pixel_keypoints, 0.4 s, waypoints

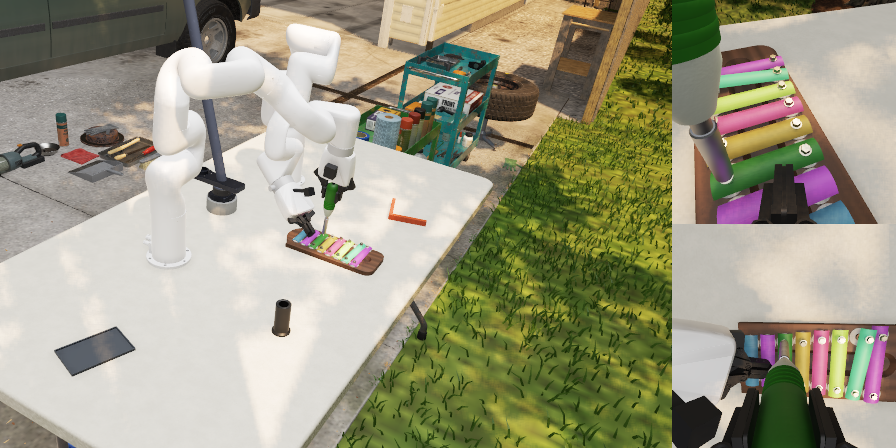R -12 -95 1830, -16 77 62, 88 39 -26, 36. L -86 14 1900, 50 84 -20, -71 27 -66, 0. Camera 1010, 12 -86 -49

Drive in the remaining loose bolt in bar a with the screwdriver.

R500401504488447502501455504 L453459502468509501475505504
